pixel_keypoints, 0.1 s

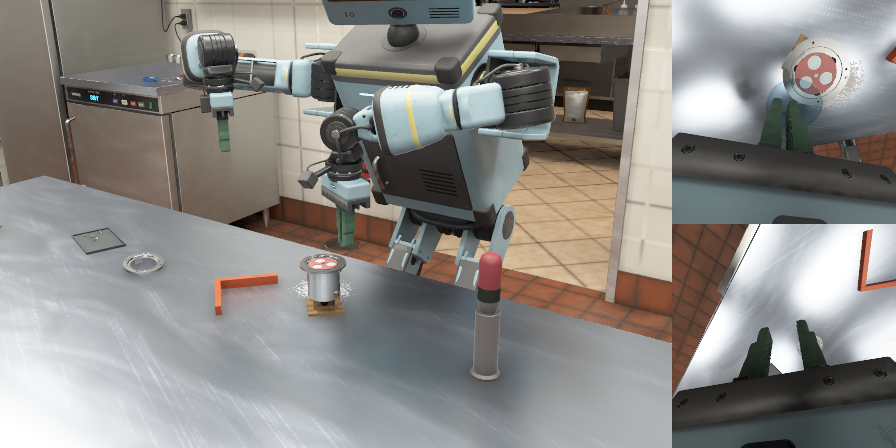R -252 -180 1598, 3 94 34, 21 33 -92, 30. L 19 27 1322, 2 94 35, -43 -31 85, 7. Base. Camera 630, -3 -94 -34

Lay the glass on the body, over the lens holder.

R384300500388375500389383500 L490434507490523506492528509
